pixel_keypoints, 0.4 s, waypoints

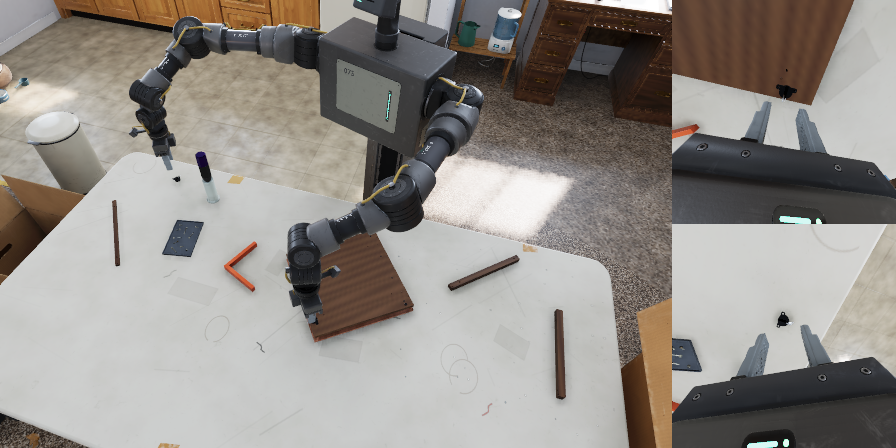R -610 -227 1596, 0 65 76, -22 -74 63, 46. L -75 243 1204, -1 65 76, 35 72 -60, 36. Base. Camera 1166, 1 -65 -76

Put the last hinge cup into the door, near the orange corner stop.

R328381516343424521331415509 L470595502475642502469617502 B500500500
